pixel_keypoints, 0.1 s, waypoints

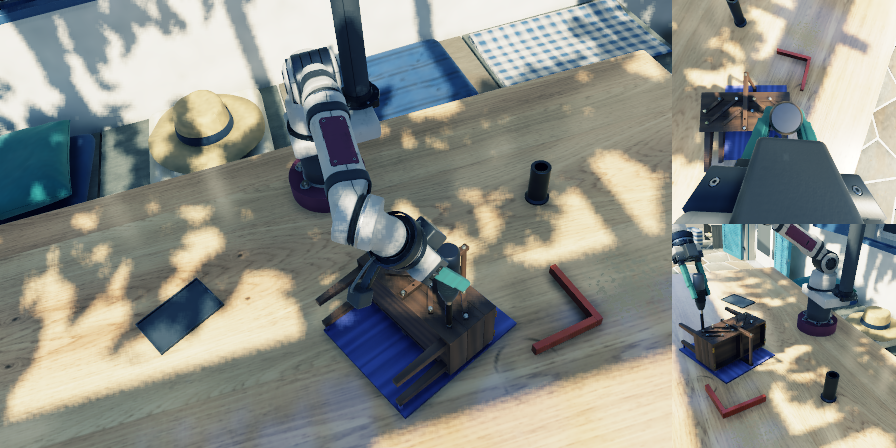R 161 69 845, 57 31 77, 52 59 -62, 32. Camera 947, -14 -66 -74

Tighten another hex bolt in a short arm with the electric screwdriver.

R573536499609564487619578511
